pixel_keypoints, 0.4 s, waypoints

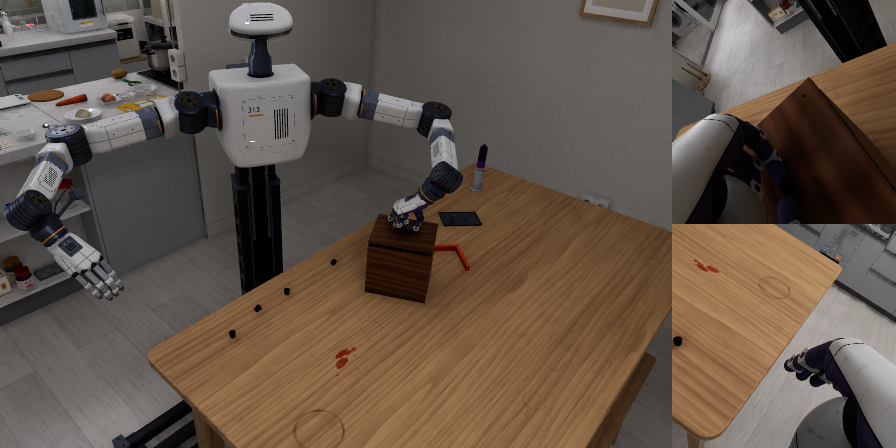R -556 131 1264, 12 71 69, 84 31 -46, 96, tips 15 -12 123, 21 106 124, 4 106 125, -13 107 122, -28 104 102. L 206 21 1612, -2 89 46, 96 15 -24, 5, tips 18 -32 107, 19 -60 108, 6 -45 63, -10 -43 56, -22 -42 51. Base. Camera 1065, 2 -85 -53

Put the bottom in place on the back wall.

R244529499 L570458505569513503563512502t501491496i500507496m500500500r500500500l500500500 B500500500
